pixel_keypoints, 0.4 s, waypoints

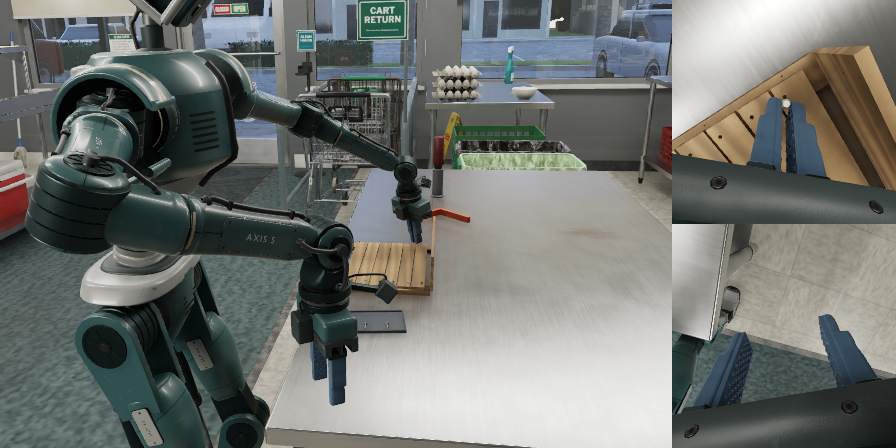R -11 221 857, 3 95 32, 38 29 -88, 56. L 224 39 1724, 19 89 42, 59 24 -77, 6. Base. Camera 631, -2 -95 -32

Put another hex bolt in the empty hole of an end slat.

R489618500482715500501756500 L572465501581523503576521499 B500500500
